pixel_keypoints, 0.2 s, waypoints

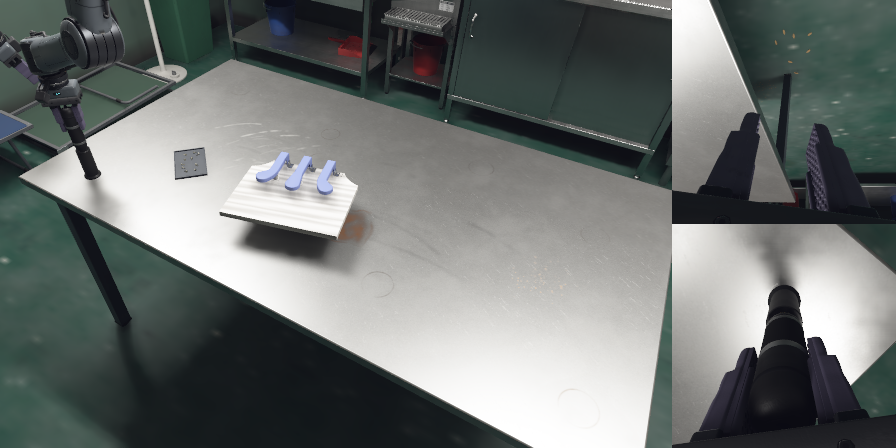R -734 -277 1363, -1 73 68, -97 16 -18, 37. L -939 -458 1511, 32 49 81, -62 -54 57, 38. Base. Camera 900, 1 -74 -68

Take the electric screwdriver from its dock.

R222292500242350498234352502 L164233500 B500500500
